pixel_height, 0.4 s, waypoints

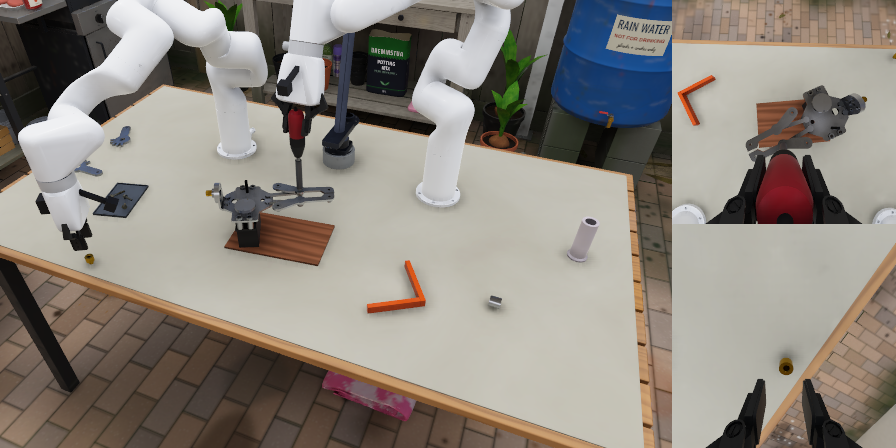R -598 796 919, 1 100 0, 14 0 -99, 37. L -88 576 1059, -14 92 -35, -94 -1 35, 36. Camera 881, 0 64 77, 100 0 0

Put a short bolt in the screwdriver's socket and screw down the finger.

R079235086 L296124302500500500464
